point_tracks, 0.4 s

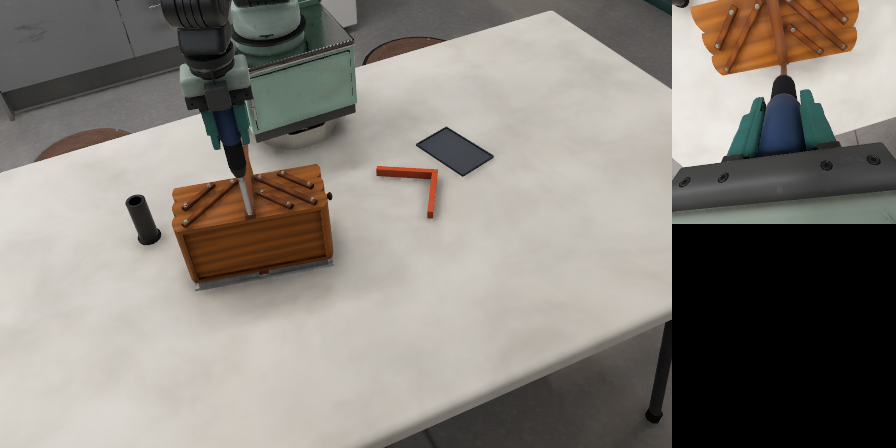R -163 -136 990, 9 70 71, 98 -18 6, 34. Camera 920, -8 -71 -70
0: (212.0, 67.1, 0.905)
1: (211.7, 138.1, 0.988)
2: (246.7, 132.0, 0.992)

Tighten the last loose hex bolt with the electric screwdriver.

0: (212.2, 68.0, 0.906)
1: (222.7, 137.0, 0.990)
2: (236.1, 134.6, 0.992)
